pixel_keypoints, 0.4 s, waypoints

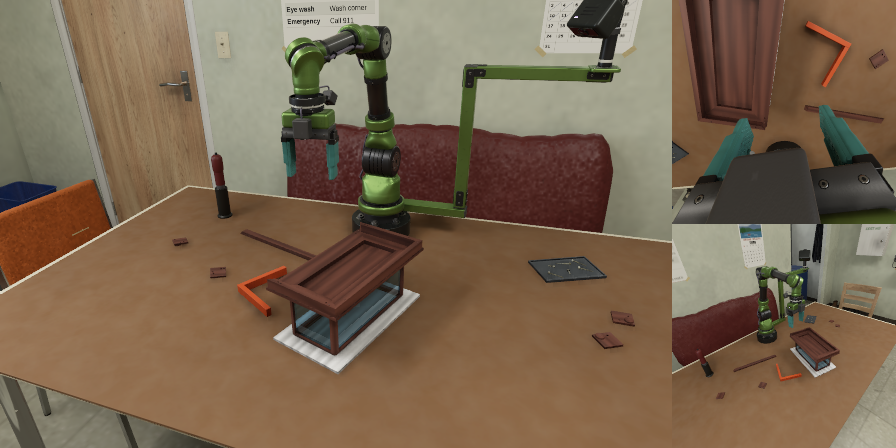R -49 -109 967, 4 90 44, -95 -10 29, 80. Camera 625, -3 -90 -43

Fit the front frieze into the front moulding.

R459361565477442574451442548
